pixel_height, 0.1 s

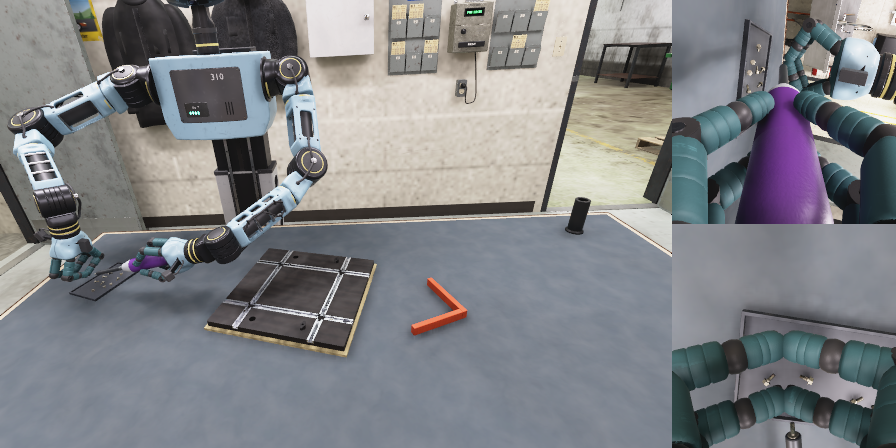R -689 514 753, -12 99 3, 19 0 98, 0, tips 19 -6 109, 19 6 109, -19 5 108, -19 -5 108. L -494 462 731, -96 25 12, -26 -96 -7, 11, tips 19 13 130, 19 -14 130, -19 -10 129, -19 10 129. Base. Camera 548, -2 46 89, 100 5 0

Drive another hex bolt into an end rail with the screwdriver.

R081277034500498500500t500500499i500499499m500500499r500500499 L147261089498500499489t499488495i503521489m503516492r503486493 B500500500
